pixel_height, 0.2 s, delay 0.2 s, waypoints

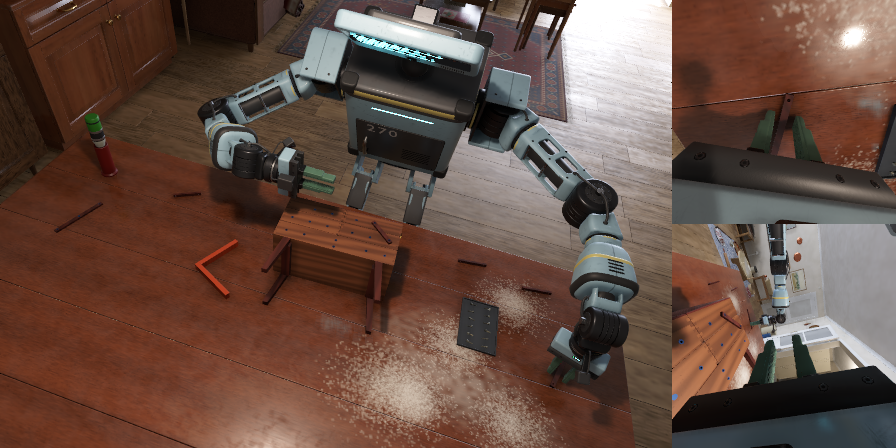R 55 740 826, 96 0 -30, 0 -100 0, 24. L 627 1001 509, 1 100 0, -79 1 62, 26. Base. Camera 1019, 7 73 69, 100 -9 0

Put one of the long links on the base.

R328183280501500501500 L558373014500500500500
